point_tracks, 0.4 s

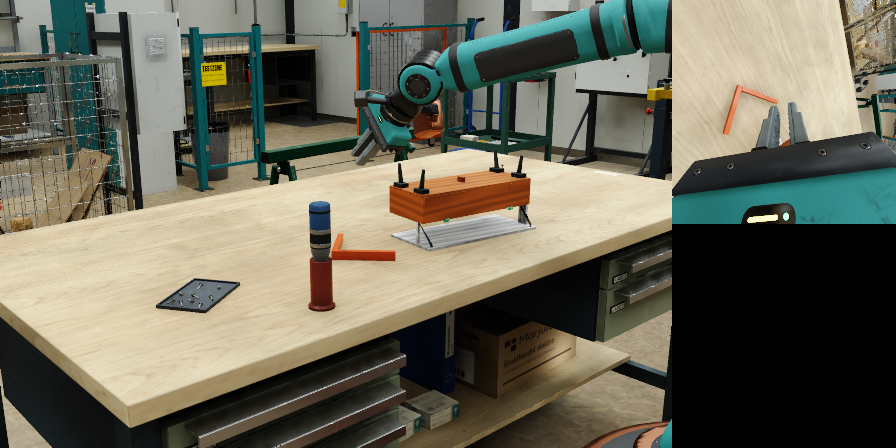R 48 -138 1598, -51 59 62, -35 -81 47, 13. Camera 505, -2 -96 -26
0: (392.3, 114.4, 1.523)
1: (362.1, 160.9, 1.590)
2: (356.1, 148.4, 1.606)

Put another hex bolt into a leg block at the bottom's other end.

0: (341.2, 131.1, 1.462)
1: (319.8, 177.7, 1.542)
2: (308.8, 165.6, 1.549)
